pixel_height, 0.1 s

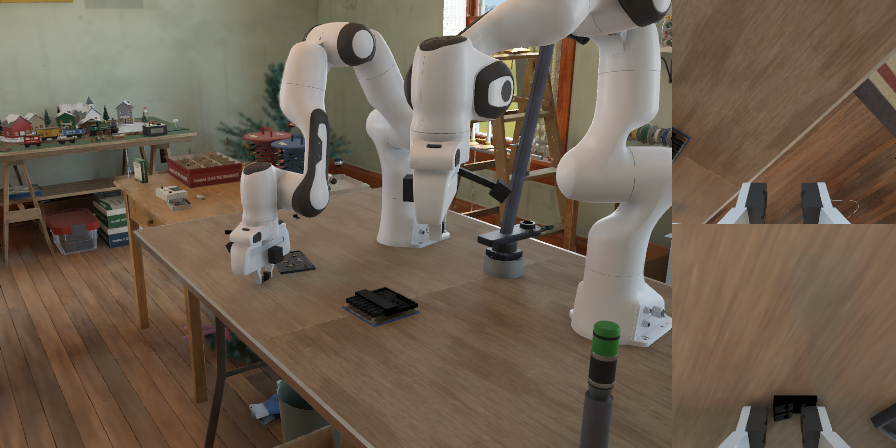R -194 619 1566, 0 100 0, 51 0 86, 22. L 152 314 981, 0 100 -1, -28 -1 -96, 22. Camera 635, -1 30 96, 100 2 0

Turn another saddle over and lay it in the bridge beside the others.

R262275016500500500485 L436228321
